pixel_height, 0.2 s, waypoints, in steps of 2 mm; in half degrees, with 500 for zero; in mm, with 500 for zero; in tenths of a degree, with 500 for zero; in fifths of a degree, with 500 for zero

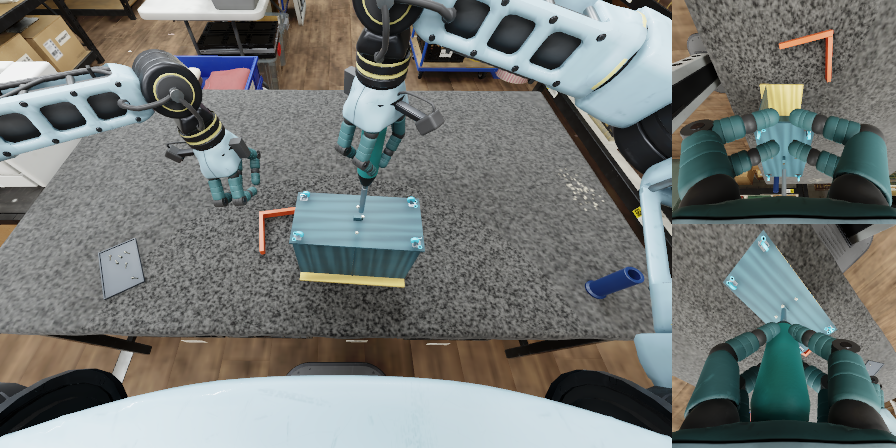R 52 310 315, 0 100 1, -71 0 -70, 7, tips 21 -11 128, 19 12 129, -19 8 128, -19 -11 128. L -169 414 329, 21 98 -2, 7 0 100, 8, tips 19 12 110, 19 -12 110, -19 -12 109, -19 12 109. Base. Head 0 58. Camera 1435, 0 85 53, 100 0 0

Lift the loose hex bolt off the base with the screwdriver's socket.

R378155561500500499493t498520488i500467478m500472480r500529481 L248191510500500501501t500498500i500501500m500501500r500500500 B500500500
